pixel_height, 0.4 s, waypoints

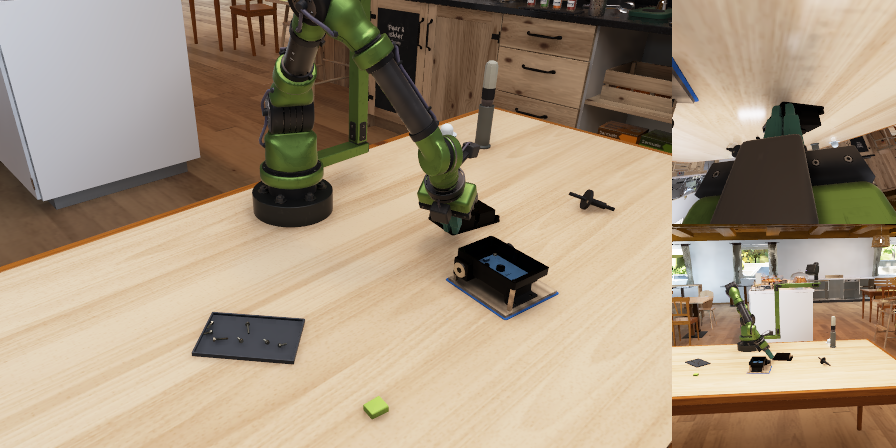R 225 524 962, 26 84 48, -87 -1 49, 6. Camera 553, 0 48 88, 100 0 0

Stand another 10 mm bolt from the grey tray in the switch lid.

R451224027500500500498
